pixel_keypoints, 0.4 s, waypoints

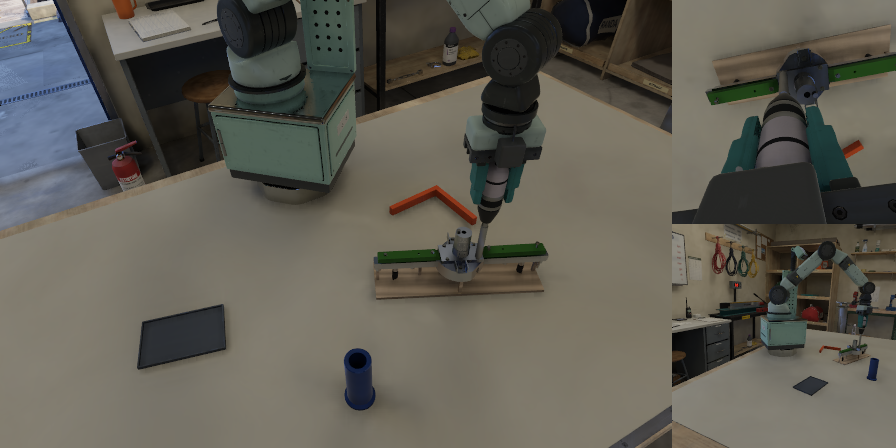R 239 -49 692, 7 73 68, -100 5 5, 37. Camera 670, -7 -73 -68

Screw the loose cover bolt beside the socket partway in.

R668353505668454505638456504
